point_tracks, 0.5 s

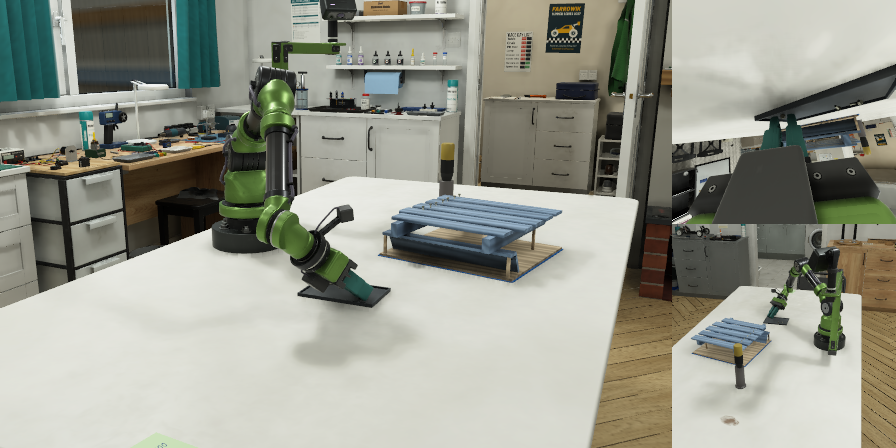R 44 117 1217, 63 51 58, -57 -20 80, 11. Camera 430, 0 -97 -24
0: (316.4, 256.0, 1.147)
1: (364.9, 290.9, 1.204)
2: (354.6, 286.0, 1.229)

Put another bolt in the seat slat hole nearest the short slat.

0: (316.5, 257.7, 1.148)
1: (363.0, 291.9, 1.210)
2: (356.3, 288.7, 1.226)
